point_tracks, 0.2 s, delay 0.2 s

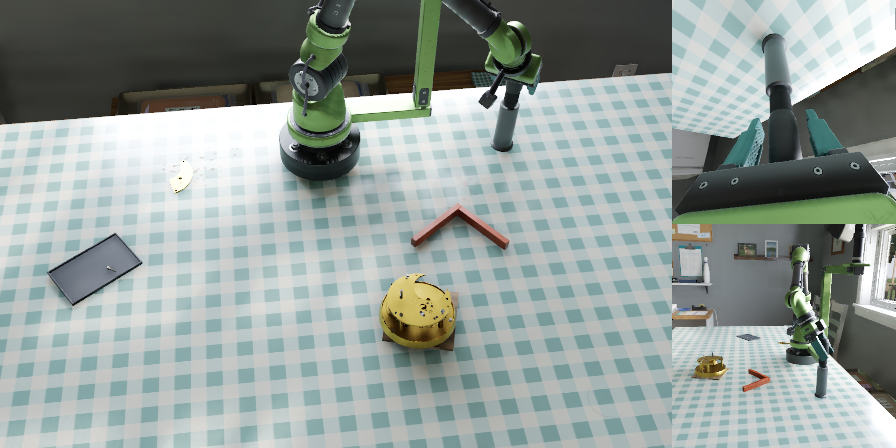R 358 -284 1617, 26 14 96, -89 -34 29, 60. Camera 1974, 0 -65 -76
0: (511.9, 60.4, 1.503)
1: (534.4, 86.3, 1.606)
2: (495.9, 74.8, 1.629)

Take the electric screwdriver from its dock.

0: (511.8, 60.4, 1.503)
1: (526.9, 84.1, 1.610)
2: (503.2, 77.0, 1.625)
